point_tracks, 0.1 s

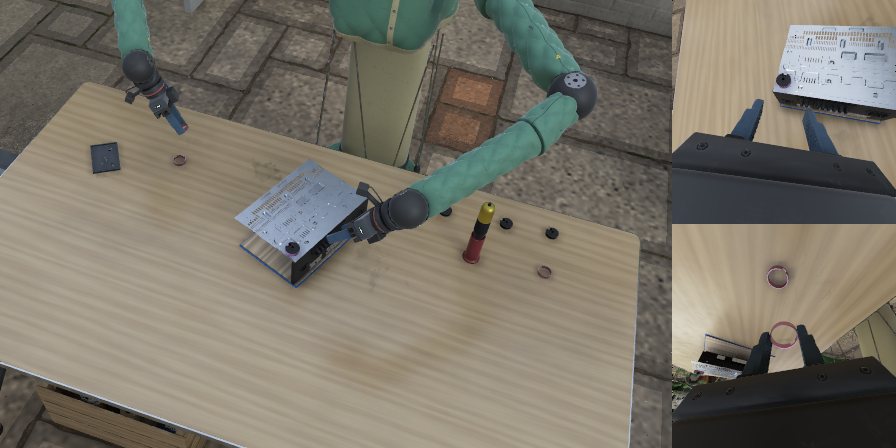R -447 -281 2053, 41 68 61, -11 -62 77, 36. L 9 22 1712, -72 26 64, 54 -36 76, 56. Base. Camera 1554, 7 -64 -77
0: (155.9, 91.7, 1.980)
1: (178.7, 130.1, 2.031)
2: (179.8, 119.9, 2.075)
10: (377.1, 218.9, 1.635)
11: (347.3, 226.5, 1.741)
12: (330.3, 238.4, 1.683)
base: (0.000, 0.000, 0.000)

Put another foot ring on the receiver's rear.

0: (163.3, 97.0, 1.954)
1: (189.3, 134.3, 1.999)
2: (192.3, 124.3, 2.039)
10: (387.5, 211.5, 1.645)
11: (351.6, 215.2, 1.742)
12: (335.7, 221.7, 1.678)
